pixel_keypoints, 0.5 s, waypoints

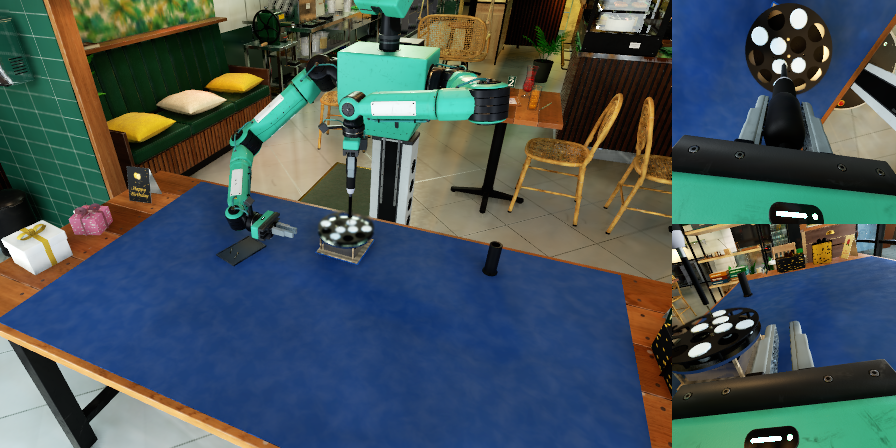R -144 27 1404, 92 24 -31, -39 51 -77, 14. L 50 -170 1371, -1 84 55, 15 -54 83, 35. Base. Camera 915, 0 -84 -55

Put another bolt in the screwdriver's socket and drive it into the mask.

R423498500457507500453515500 L523366512522417501522421522 B500500500
